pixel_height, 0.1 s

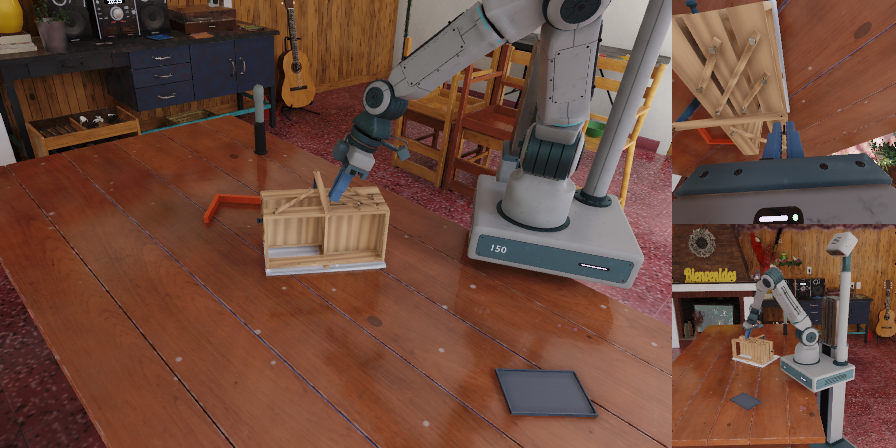R 20 478 911, -40 92 -5, 12 0 -99, 6. Base. Camera 679, 2 52 85, 100 -4 0

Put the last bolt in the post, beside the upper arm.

R333198188500502503497 B500500500
